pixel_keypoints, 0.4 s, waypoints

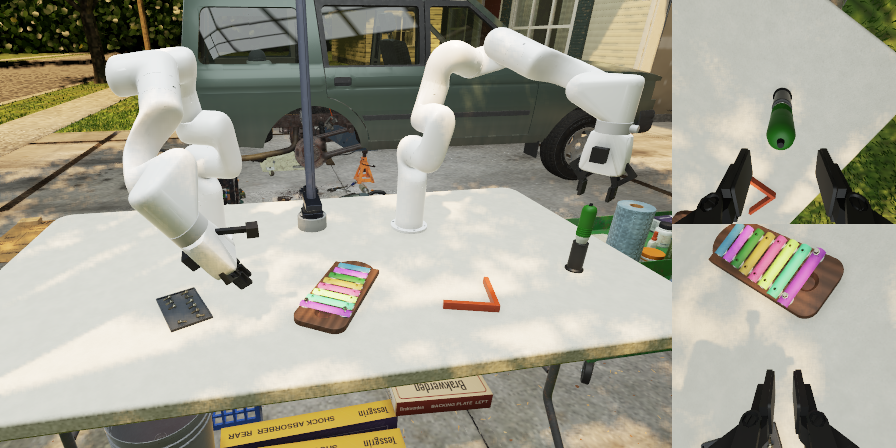R -209 111 899, 47 63 61, 25 57 -78, 17. L 674 -88 1074, 0 91 41, 64 31 -70, 60. Camera 1360, 0 -91 -41

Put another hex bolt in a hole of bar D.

R292577516346595511348607510 L769380500
